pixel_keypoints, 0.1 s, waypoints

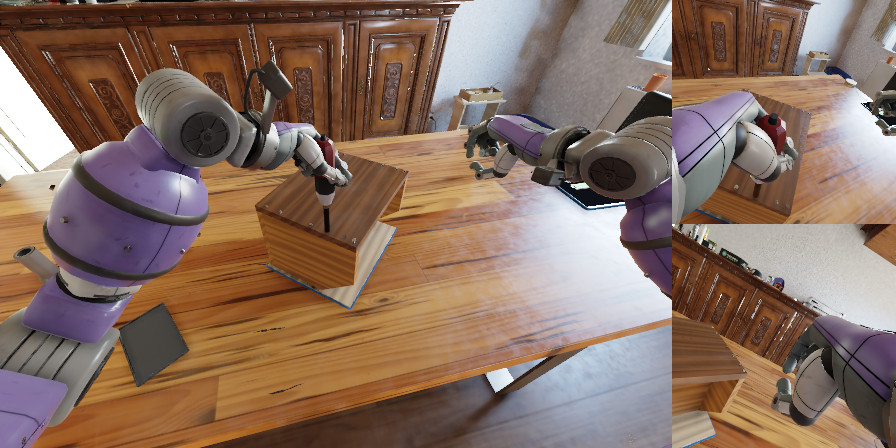R 247 -113 491, -23 28 93, -18 -95 25, 1, tips 18 35 107, 18 59 108, 6 43 74, -10 40 66. L 8 -72 412, 70 52 49, 4 65 -75, 0, tips 14 -42 122, 23 -46 124, 6 -48 123, -10 -44 55. Base. Head -12 44. Camera 559, 0 -72 -69

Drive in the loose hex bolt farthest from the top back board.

R689346502633417500629398503t500500500i501500500m500500500r500500500 L443351508505436506504426506t506474488i494518490m499514490r500500501 B501500500
